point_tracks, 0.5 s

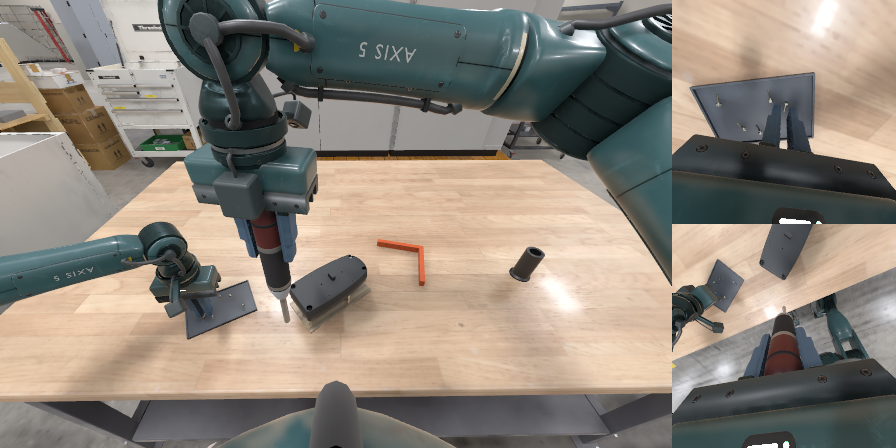R -78 29 300, -1 78 63, 99 11 -13, 34. L -300 195 560, 0 77 63, -99 9 -11, 10. Base. Head 0 39. Camera 1278, 0 -78 -63
0: (250.6, 151.8, 0.224)
1: (250.1, 243.9, 0.303)
2: (292.1, 249.4, 0.296)
10: (181.9, 275.0, 0.484)
11: (195.7, 309.8, 0.558)
12: (209.6, 308.0, 0.561)
base: (0.000, 0.000, 0.000)
head: (0.000, 0.679)

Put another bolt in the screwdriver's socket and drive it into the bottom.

0: (250.3, 150.6, 0.223)
1: (262.9, 244.9, 0.300)
2: (278.6, 247.0, 0.297)
10: (181.9, 275.1, 0.484)
11: (198.1, 309.5, 0.558)
12: (207.3, 308.4, 0.561)
